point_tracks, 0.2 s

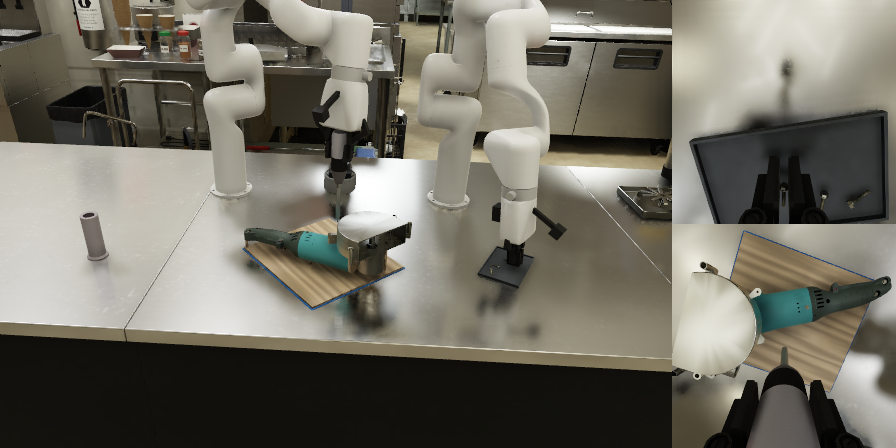R 8 -167 1144, -12 94 33, -84 -27 47, 38. L 426 73 1216, 8 91 40, -66 35 -67, 6. Camera 674, 3 -88 -48
0: (345.4, 93.4, 1.105)
1: (349.4, 150.8, 1.130)
2: (327.7, 145.5, 1.157)
10: (517.2, 206.8, 1.169)
11: (511.8, 255.8, 1.207)
12: (516.6, 251.5, 1.225)

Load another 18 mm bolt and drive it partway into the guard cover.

0: (345.4, 92.7, 1.104)
1: (342.3, 148.4, 1.138)
2: (334.8, 146.6, 1.148)
10: (517.2, 207.1, 1.169)
11: (512.4, 255.5, 1.210)
12: (516.0, 252.3, 1.223)
